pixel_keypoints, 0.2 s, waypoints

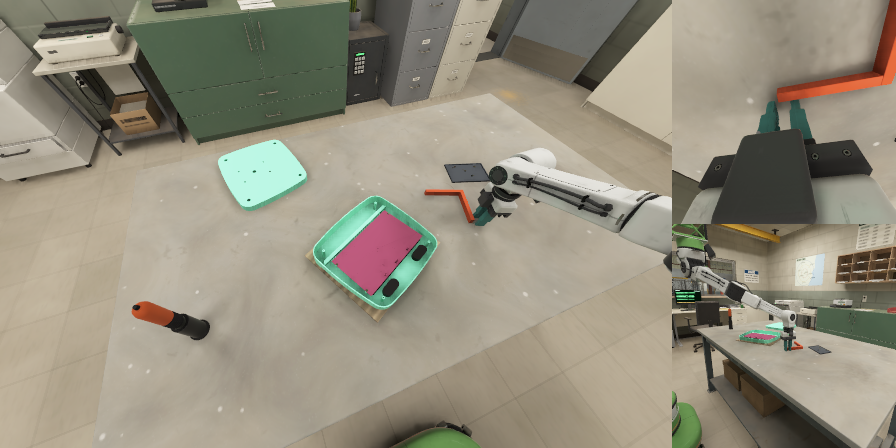R 467 -17 745, -3 56 83, 1 -83 56, 20. Base. Head -20 56. Camera 1388, 0 -56 -83

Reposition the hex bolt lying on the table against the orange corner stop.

R662457508641500507637486507 B500500500 E503500
